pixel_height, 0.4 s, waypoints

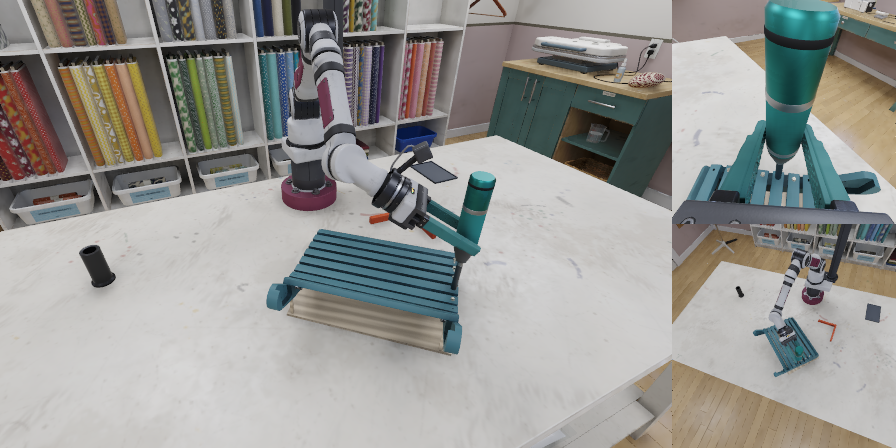R 223 354 478, 86 46 -21, -24 1 -97, 38. Camera 564, 0 56 83, 100 0 0

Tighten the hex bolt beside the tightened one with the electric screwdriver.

R470239207500500500462
